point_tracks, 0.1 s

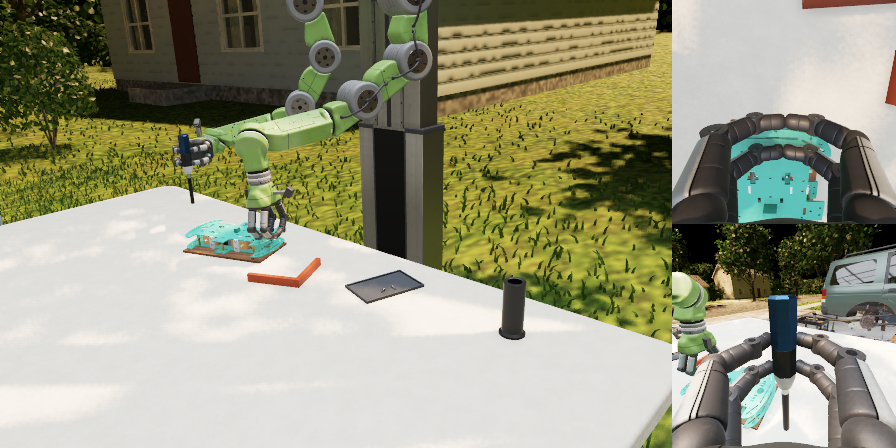R -427 -193 1602, -11 32 -94, -99 2 12, 21, tips 19 -18 145, 18 18 145, -18 19 145, -18 -18 144. L -167 38 1437, 15 95 29, -42 32 -85, 0, tips 19 7 129, 18 -6 129, -18 -7 129, -18 6 129. Base. Camera 550, -5 -94 -33
0: (200.0, 147.8, 1.715)
1: (192.7, 155.5, 1.599)
2: (179.1, 156.0, 1.604)
3: (0.019, -0.018, 0.145)
4: (0.018, 0.018, 0.145)
5: (-0.018, 0.019, 0.145)
6: (-0.018, -0.018, 0.144)
10: (261.5, 193.0, 1.403)
11: (268.2, 239.3, 1.429)
12: (272.3, 236.6, 1.446)
13: (0.019, 0.007, 0.129)
14: (0.018, -0.006, 0.129)
15: (-0.018, -0.007, 0.129)
16: (-0.018, 0.006, 0.129)
base: (0.000, 0.000, 0.000)

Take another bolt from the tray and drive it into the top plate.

0: (200.0, 147.6, 1.715)
1: (190.2, 155.4, 1.600)
2: (181.6, 155.7, 1.603)
3: (0.019, 0.007, 0.132)
4: (0.017, -0.016, 0.126)
5: (-0.019, -0.017, 0.126)
6: (-0.019, 0.018, 0.124)
10: (260.6, 193.2, 1.404)
11: (267.3, 239.4, 1.430)
12: (271.3, 236.7, 1.447)
13: (0.019, 0.004, 0.128)
14: (0.018, -0.003, 0.128)
15: (-0.018, -0.005, 0.128)
16: (-0.018, 0.003, 0.128)
